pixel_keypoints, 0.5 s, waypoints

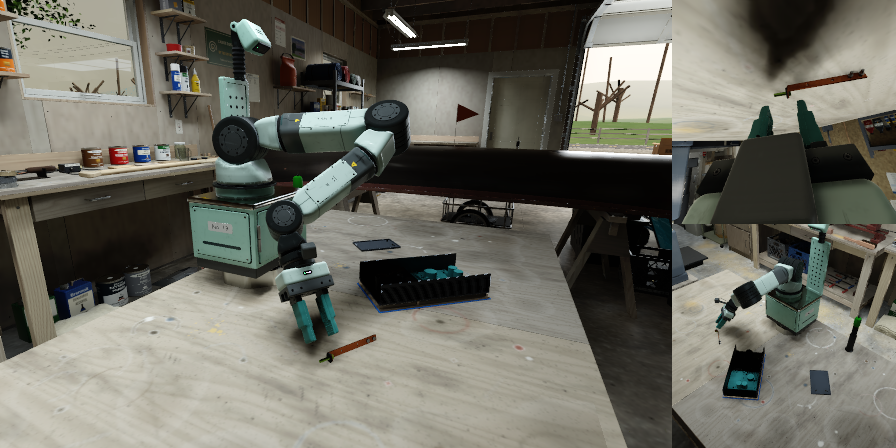R -28 197 670, 33 90 -29, 83 -13 54, 37. Camera 418, 1 -97 -26

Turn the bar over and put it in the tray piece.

R470598485
